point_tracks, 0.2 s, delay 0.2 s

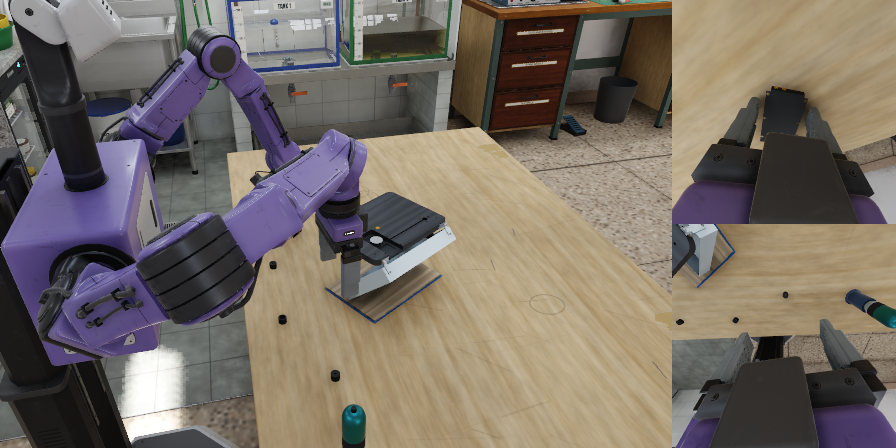R 5 79 911, 1 84 55, 35 51 -79, 94. L -130 4 1474, 2 84 54, -50 48 -73, 66. Base. Camera 827, -1 -84 -55
0: (337.2, 209.8, 0.845)
1: (326.5, 251.0, 0.956)
2: (350.0, 289.6, 0.866)
10: (284.9, 186.4, 1.409)
11: (279.1, 232.0, 1.443)
12: (296.4, 217.1, 1.505)
base: (0.000, 0.000, 0.000)

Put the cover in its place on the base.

0: (337.2, 209.8, 0.845)
1: (326.5, 251.0, 0.955)
2: (350.0, 289.7, 0.866)
10: (285.0, 187.4, 1.410)
11: (279.1, 232.9, 1.444)
12: (296.5, 218.0, 1.506)
